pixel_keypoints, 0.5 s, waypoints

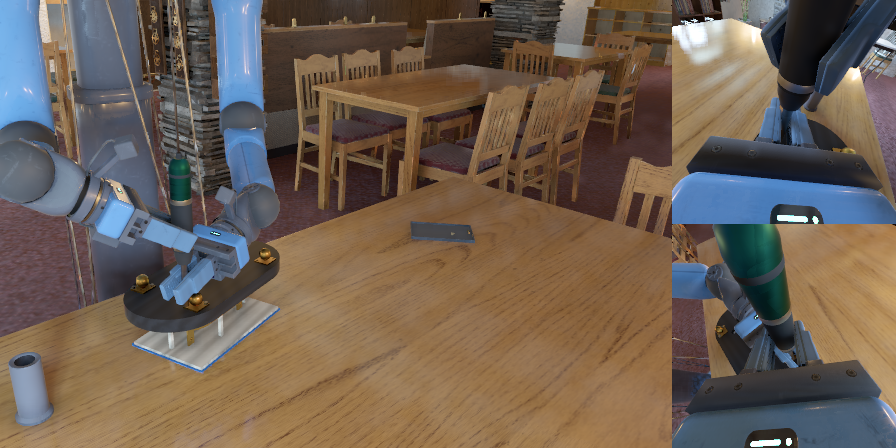R -220 16 866, 73 36 59, 46 38 -80, 30. L -232 96 882, -44 57 -69, -89 -23 39, 14. Base. Camera 573, 3 -92 -38

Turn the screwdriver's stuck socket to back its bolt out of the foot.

R263475496343513483347522511 L384524500334597496345601503 B500500500
